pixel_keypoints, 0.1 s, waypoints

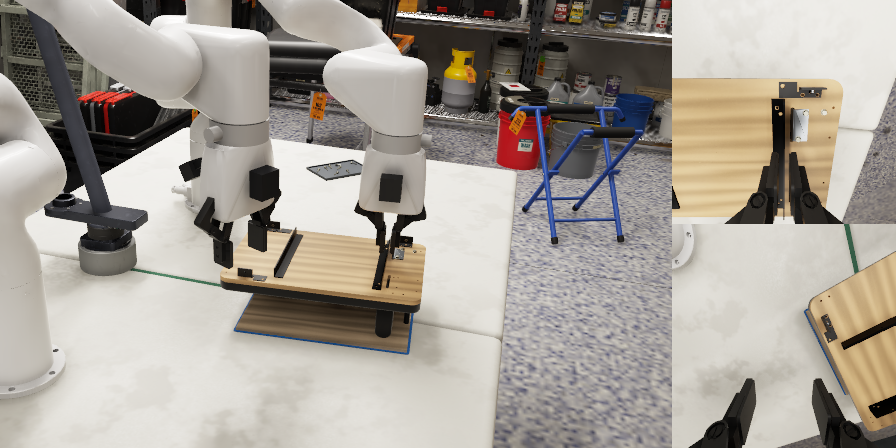R -130 26 956, -5 91 42, 62 -30 73, 57. L 84 20 1124, -4 91 41, 99 10 -12, 10. Camera 610, 5 -91 -40

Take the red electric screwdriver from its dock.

R382413417352556430416539412 L559386511562492511544488511
